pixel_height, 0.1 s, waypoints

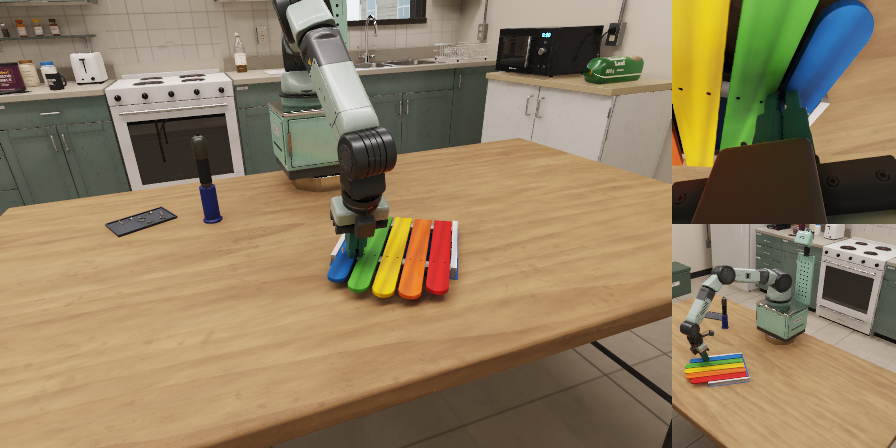R 22 389 697, -9 94 33, -97 0 -25, 6. Camera 431, -2 43 90, 100 4 0

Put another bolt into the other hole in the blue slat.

R354248042500500500505
